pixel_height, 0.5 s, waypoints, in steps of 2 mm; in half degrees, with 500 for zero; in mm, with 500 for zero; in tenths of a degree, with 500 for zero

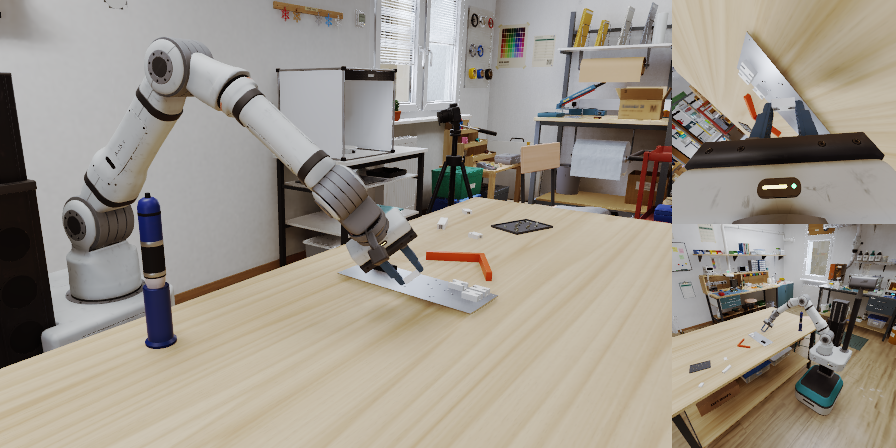R 131 324 896, 56 73 39, -79 61 -1, 31. Base. Camera 1147, 0 25 97, 100 0 0

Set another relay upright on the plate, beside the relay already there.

R438265413550547537493 B500500500
